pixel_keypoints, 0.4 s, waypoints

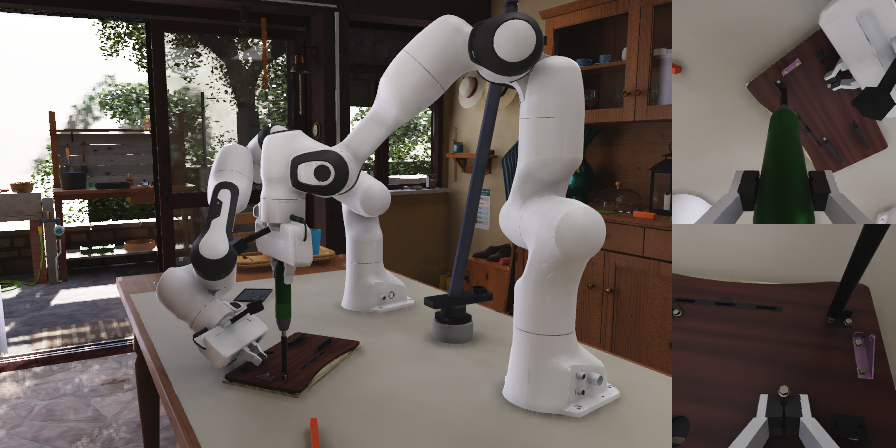R -168 291 1248, 79 57 -21, -34 12 -93, 2. L -107 102 1152, -2 99 13, -49 -12 87, 33. Camera 487, -1 -99 -14

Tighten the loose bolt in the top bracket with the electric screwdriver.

R381650501425698498421702503 L446489501444577488449579513
